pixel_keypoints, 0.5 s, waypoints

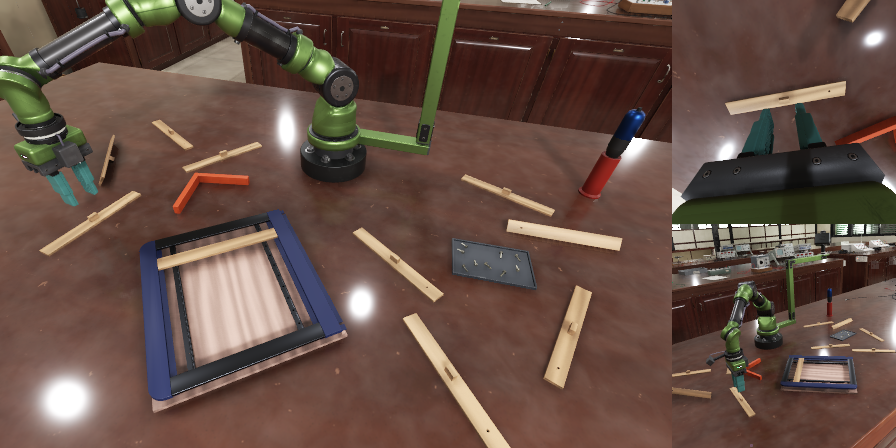R -506 -61 712, -2 75 66, 44 -59 68, 33. Camera 508, 2 -75 -66

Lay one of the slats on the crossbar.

R230411556245496551268475549
